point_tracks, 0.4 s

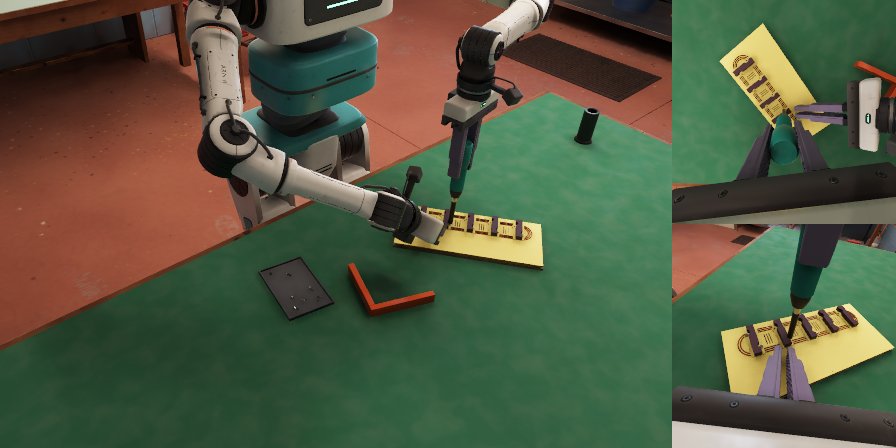R 218 10 1300, 50 13 86, 76 42 -50, 9. L 255 -116 1234, -2 77 63, -66 47 -59, 35. Base. Camera 854, 1 -78 -63
0: (414.5, 220.2, 1.197)
1: (430.2, 224.7, 1.308)
2: (441.4, 230.3, 1.293)
10: (468.4, 114.2, 1.158)
11: (451.9, 171.8, 1.218)
12: (466.1, 160.8, 1.250)
base: (0.000, 0.000, 0.000)

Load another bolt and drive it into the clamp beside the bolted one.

0: (413.9, 221.3, 1.200)
1: (429.1, 225.9, 1.310)
2: (440.5, 231.7, 1.296)
10: (468.6, 115.1, 1.159)
11: (453.5, 171.5, 1.222)
12: (465.0, 162.6, 1.248)
